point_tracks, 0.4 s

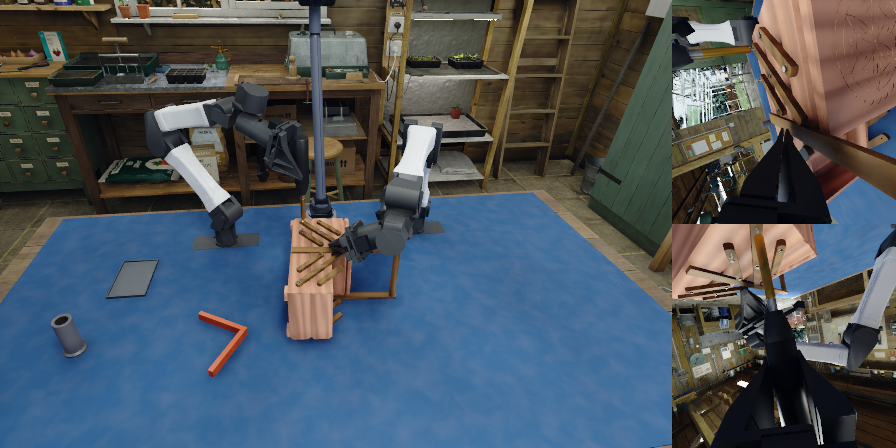R -82 -123 988, 83 52 -19, 47 -48 74, 35. L -7 48 961, -89 29 37, 36 92 14, 3. Camera 744, 2 -83 -55
0: (262.0, 148.6, 1.011)
1: (295.3, 176.9, 0.968)
2: (307.2, 168.2, 1.009)
10: (378.8, 229.1, 0.917)
11: (333.7, 247.8, 0.963)
12: (330.2, 238.9, 0.960)

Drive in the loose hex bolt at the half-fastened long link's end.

0: (261.8, 149.9, 1.014)
1: (296.0, 177.2, 0.974)
2: (305.8, 170.1, 1.007)
10: (378.8, 229.1, 0.917)
11: (333.8, 248.0, 0.963)
12: (330.2, 238.7, 0.960)
